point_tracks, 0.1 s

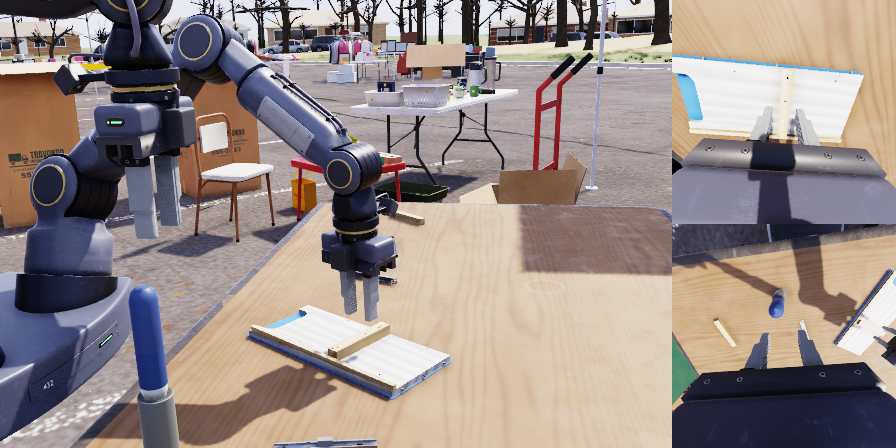R -182 -4 667, 3 96 27, 25 -27 93, 38. L 38 132 1010, 6 96 28, 72 15 -68, 32. Base. Camera 1231, -4 -96 -27
0: (144.7, 100.7, 0.635)
1: (142.8, 226.7, 0.640)
2: (171.5, 211.9, 0.695)
10: (355.7, 234.6, 0.976)
11: (372.3, 312.2, 0.993)
12: (347.5, 304.1, 1.028)
base: (0.000, 0.000, 0.000)

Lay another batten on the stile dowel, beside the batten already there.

0: (145.0, 100.8, 0.636)
1: (143.1, 226.8, 0.640)
2: (171.7, 212.0, 0.695)
10: (355.6, 226.7, 0.974)
11: (372.2, 304.6, 0.990)
12: (347.3, 296.8, 1.025)
